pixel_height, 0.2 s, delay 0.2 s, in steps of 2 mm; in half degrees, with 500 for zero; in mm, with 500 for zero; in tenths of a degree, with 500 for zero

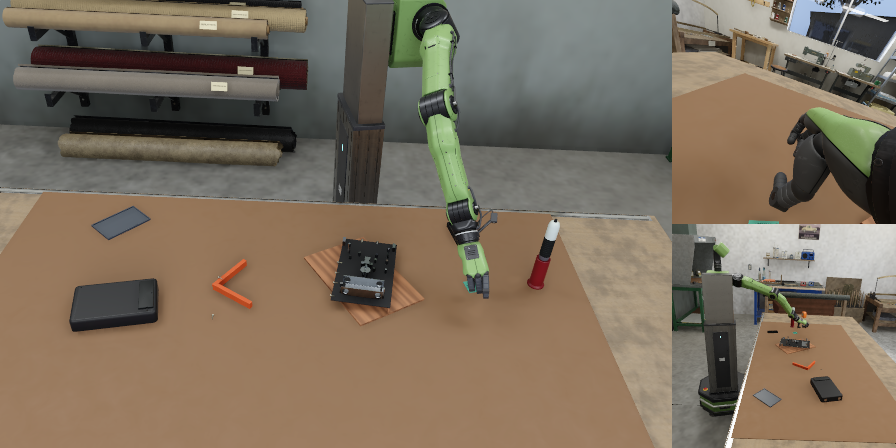R 449 1134 1231, 29 95 -14, -6 -13 -99, 30, tips 15 16 108, 16 79 108, 6 44 74, -10 40 66. Base. Camera 1953, 3 60 80, 100 -4 0

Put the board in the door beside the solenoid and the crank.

R480281415528476502501t500500500i500500500m500500500r500500500 B500500500
